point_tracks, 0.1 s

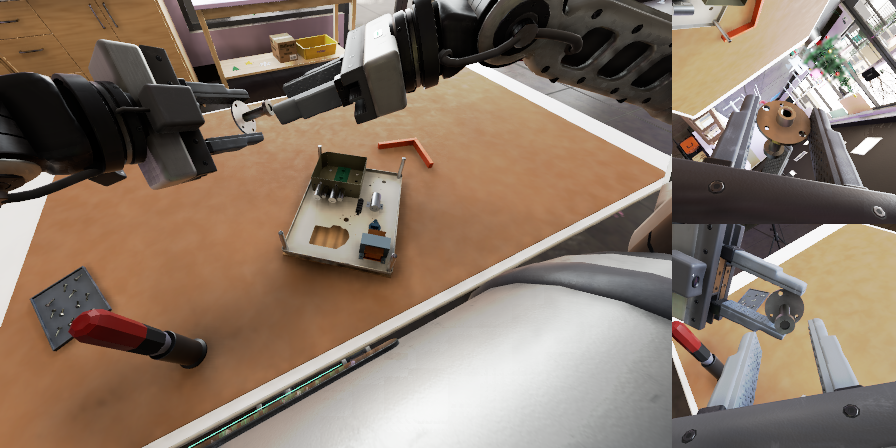R -51 -141 267, -92 16 36, 9 -80 59, 39. L -115 -131 291, 53 -39 75, -29 -92 -26, 39. Base. Head -25 54. Camera 1240, 0 -59 -81
0: (397.1, 56.0, 0.224)
1: (285.0, 113.1, 0.249)
2: (295.4, 87.7, 0.284)
10: (126.8, 123.9, 0.200)
11: (233.2, 92.1, 0.283)
12: (252.1, 141.6, 0.299)
base: (0.000, 0.000, 0.000)
head: (-0.437, 0.944)

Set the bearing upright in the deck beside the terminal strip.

0: (384.8, 60.3, 0.231)
1: (278.0, 113.4, 0.259)
2: (286.7, 93.0, 0.287)
10: (126.6, 123.8, 0.200)
11: (235.4, 98.0, 0.285)
12: (250.0, 136.1, 0.297)
head: (-0.435, 0.944)
